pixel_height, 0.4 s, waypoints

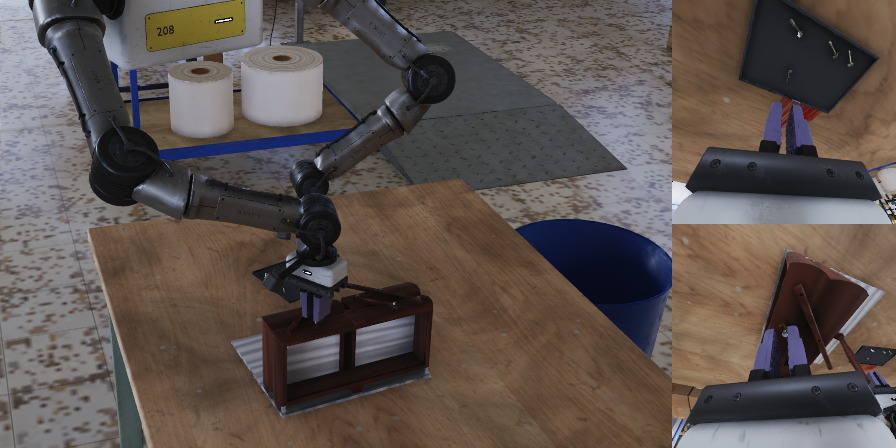R -12 977 1546, 1 100 0, -82 1 57, 13. L -34 1111 1985, 0 100 0, -76 0 65, 10. Base. Camera 1174, 1 46 89, 100 -2 0

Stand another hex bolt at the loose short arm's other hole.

R315310193500538500500 B500500500
